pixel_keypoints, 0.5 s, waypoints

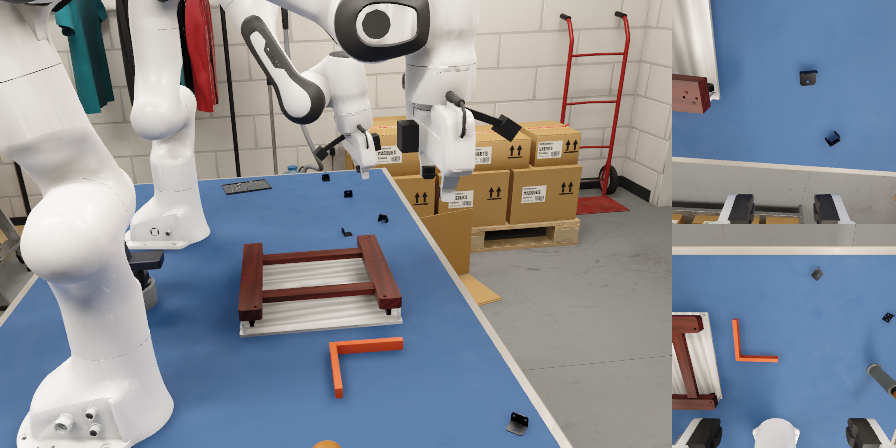R 137 -60 803, 3 92 38, 12 38 -92, 80. L 64 -133 1457, 16 90 41, -22 -37 90, 38. Camera 618, -3 -92 -38

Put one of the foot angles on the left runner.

R602300501590417501610451501 L490421548498478547504490549
